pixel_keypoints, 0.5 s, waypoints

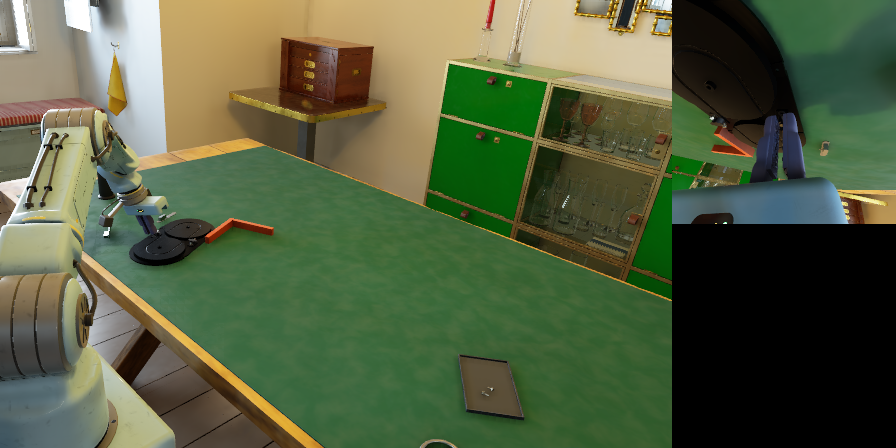R -474 12 1339, 20 82 53, -93 -1 37, 6. Base. Camera 640, 8 -91 -42

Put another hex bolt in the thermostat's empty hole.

R295446501316507502311507500 B500500500
